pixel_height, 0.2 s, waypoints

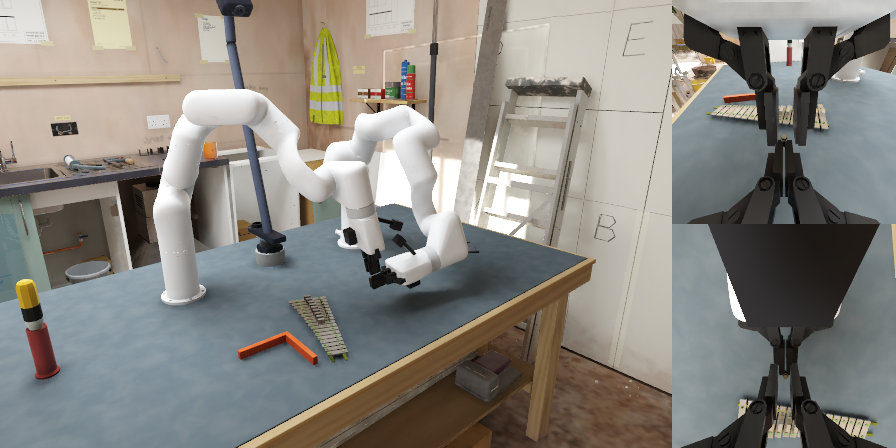R 86 486 1130, 19 98 8, 39 0 -92, 13. L 105 539 1136, -90 19 -38, -39 0 92, 2. Camera 613, -1 31 95, 100 2 0

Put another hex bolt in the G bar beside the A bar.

R371264125 L378279074500500500498
